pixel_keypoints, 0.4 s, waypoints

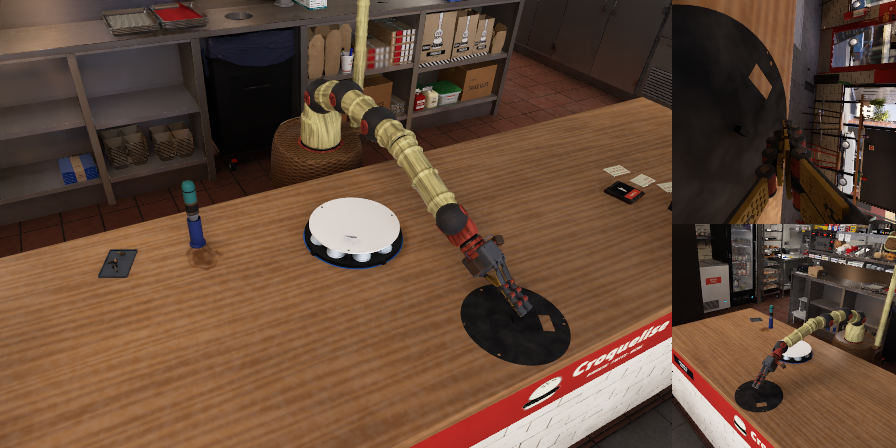R 460 207 1272, 57 79 -21, 35 -47 -81, 0. Base. Camera 988, 3 -79 -61

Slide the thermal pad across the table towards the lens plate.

R659569499686632493691628492 B500501500
